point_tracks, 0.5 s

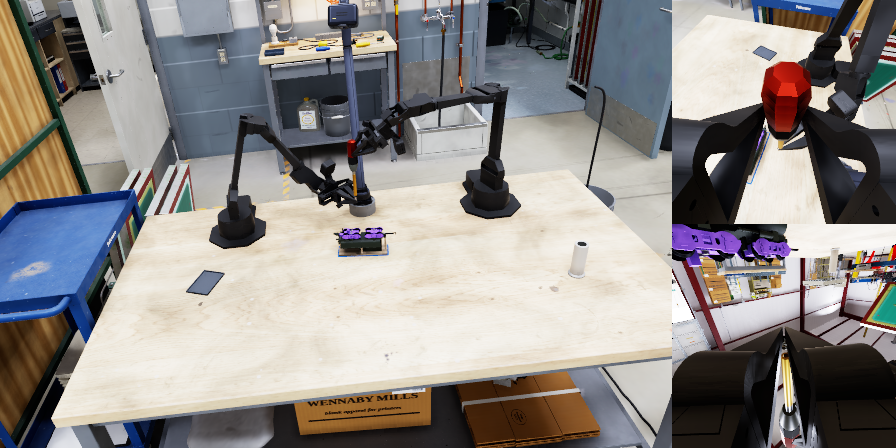R 62 -81 1764, 67 31 -68, 73 -41 54, 2. L 58 -229 1667, -75 63 21, -19 -51 84, 30. Camera 1003, -9 -85 -52
0: (329.8, 189.5, 1.845)
1: (351.1, 200.1, 1.758)
2: (355.7, 197.6, 1.769)
10: (382.2, 126.4, 1.641)
11: (351.6, 148.3, 1.688)
12: (355.0, 154.5, 1.646)

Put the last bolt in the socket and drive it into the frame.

0: (329.8, 189.5, 1.845)
1: (351.3, 200.0, 1.758)
2: (355.5, 197.8, 1.769)
10: (382.5, 126.8, 1.639)
11: (352.1, 149.3, 1.681)
12: (354.9, 154.3, 1.648)
